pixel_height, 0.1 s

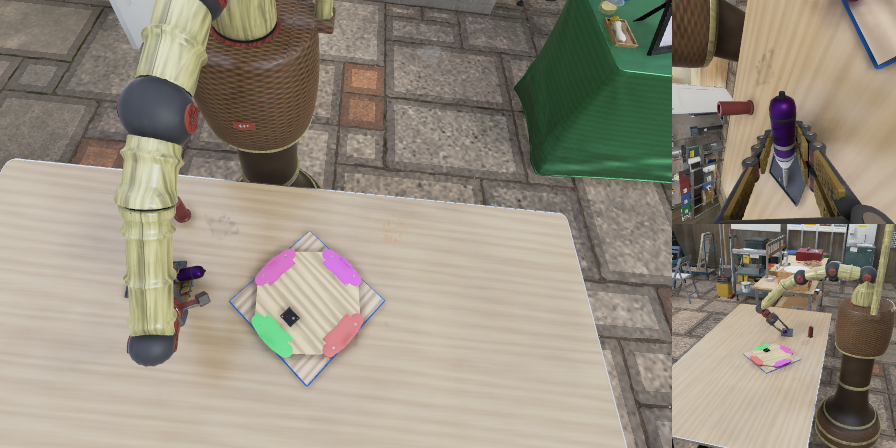R -337 902 284, -18 70 69, 32 71 -63, 34. Base. Camera 959, 7 89 45, 100 -8 0

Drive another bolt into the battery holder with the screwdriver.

R178275056500500500487
